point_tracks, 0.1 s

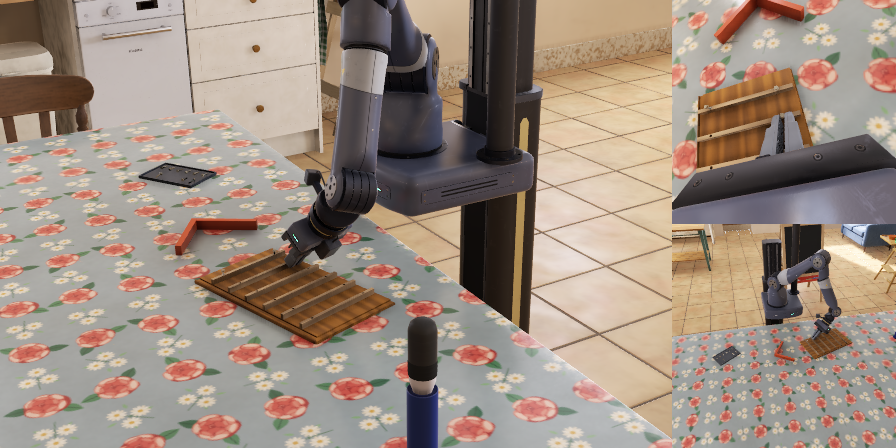R -73 61 1748, -44 51 74, 71 -30 63, 6. Base. Camera 773, -3 -92 -40
0: (322.7, 222.7, 1.659)
1: (288.3, 259.8, 1.740)
2: (299.1, 255.1, 1.756)
base: (0.000, 0.000, 0.000)

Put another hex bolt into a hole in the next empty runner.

0: (322.3, 222.6, 1.660)
1: (285.0, 261.4, 1.736)
2: (301.7, 254.1, 1.761)
